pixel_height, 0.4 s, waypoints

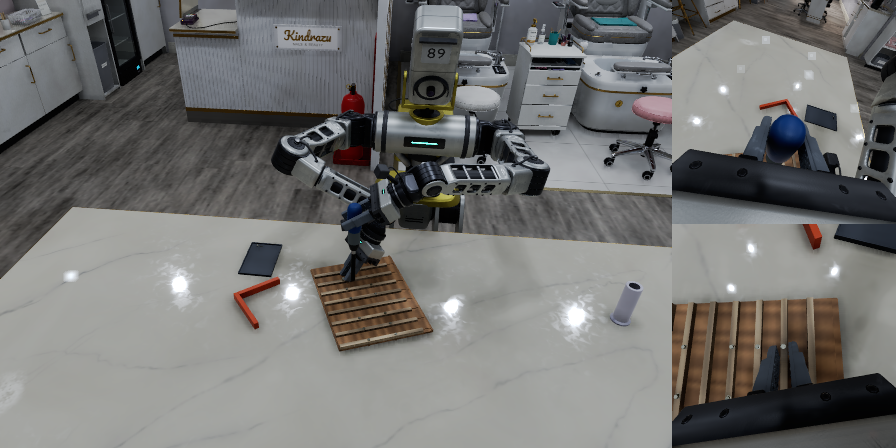R 33 906 1078, -48 85 -22, -45 -3 89, 14. L 30 661 982, -85 53 1, 1 0 100, 34. Base. Camera 940, 0 57 82, 100 0 0

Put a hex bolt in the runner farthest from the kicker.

R346269049499500500500 L347218280500502500466 B500500500
